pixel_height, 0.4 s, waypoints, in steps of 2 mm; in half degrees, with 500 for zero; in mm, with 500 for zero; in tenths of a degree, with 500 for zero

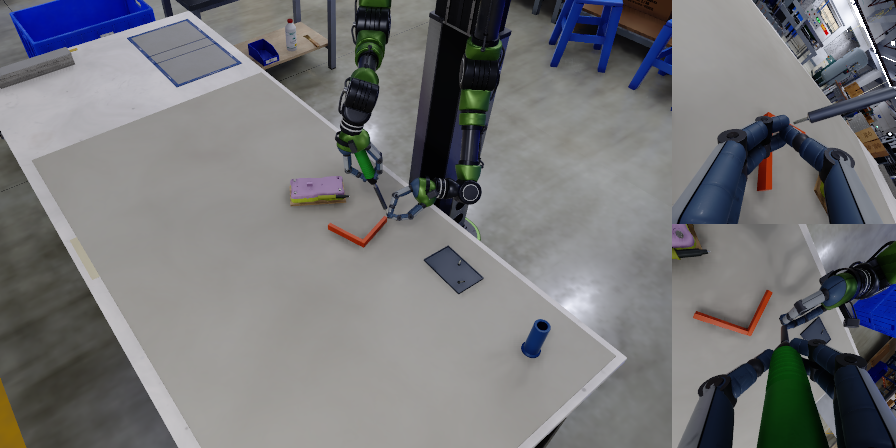R 90 1011 1146, 41 90 -16, 91 -41 5, 15, tips 0 -16 145, 12 15 146, -12 16 146. L 162 1146 1127, -83 31 -47, -54 -66 51, 0, tips 0 4 145, 12 -3 146, -12 -4 146. Base. Camera 1995, 0 73 69, 100 0 0

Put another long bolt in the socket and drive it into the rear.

R361163496505506508485t500521491i500485494m500479490 L388211424490508498500t500502501i500498500m500499500 B500500500
